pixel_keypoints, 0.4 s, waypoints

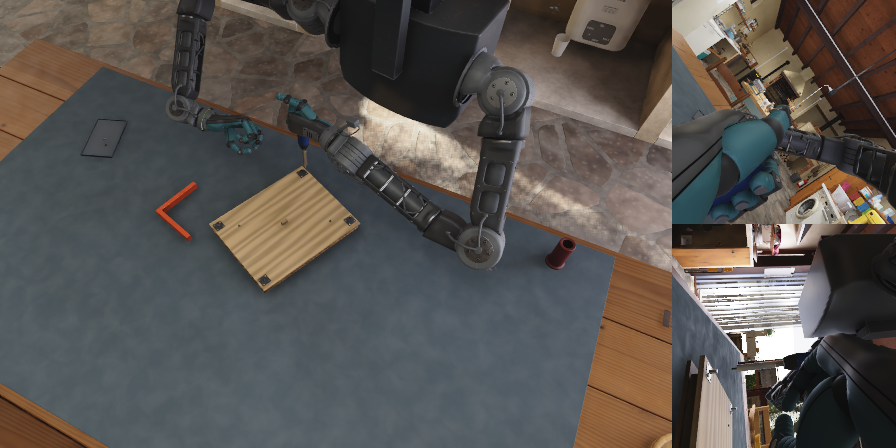R -220 -192 1378, 51 86 0, 84 -50 -20, 0, tips 18 37 107, 19 57 108, 7 44 71, -10 40 66. L -92 -322 1279, -16 -87 47, 98 -11 13, 0, tips 55 -100 78, 22 -33 65, 5 -33 68, -11 -30 65. Base. Camera 1172, 0 -54 -84

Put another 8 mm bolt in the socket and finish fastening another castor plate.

R387304510399369530406365522t500500500i500502500m499500503r500500500 L470367512468311513460312513t500500500i500498497m500496496r500498497 B501500500
